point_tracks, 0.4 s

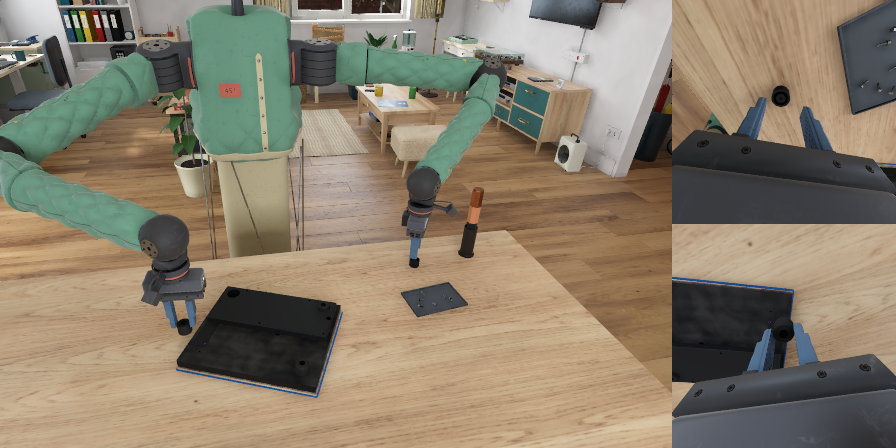R -324 205 915, -1 86 51, -99 4 -10, 28. L 229 72 1244, -1 86 51, -33 48 -81, 48. Base. Camera 758, 1 -86 -51
0: (172.2, 274.1, 0.854)
1: (193.8, 318.6, 0.917)
2: (170.7, 320.2, 0.913)
10: (418.8, 211.7, 1.182)
11: (412.2, 254.4, 1.216)
12: (416.4, 242.0, 1.271)
base: (0.000, 0.000, 0.000)

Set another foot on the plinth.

0: (182.2, 275.3, 0.845)
1: (196.7, 320.4, 0.908)
2: (186.8, 321.6, 0.905)
10: (418.5, 211.7, 1.183)
11: (412.0, 254.4, 1.216)
12: (416.2, 242.0, 1.272)
